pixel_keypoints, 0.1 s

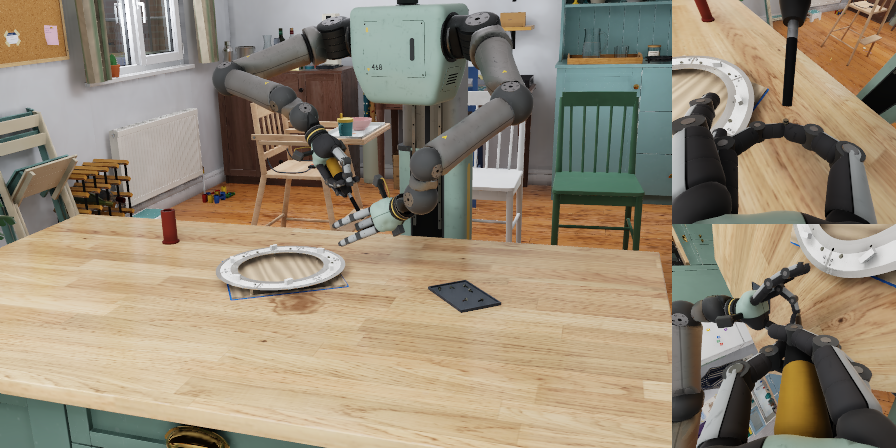R 29 -104 1876, 49 76 -43, -33 62 71, 21, tips 0 -3 143, 23 -7 141, 0 36 147, -23 -9 141. L 74 8 1846, -48 29 83, 82 -19 54, 0, tips 0 9 129, 23 -78 145, 0 -5 130, -23 -78 145. Base. Camera 622, -4 -96 -28

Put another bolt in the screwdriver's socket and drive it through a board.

R488385500513431503509441497t500518489i500499500m500472492r500500500 L553478502t500497497i500500500m500508495r500500500 B500500500
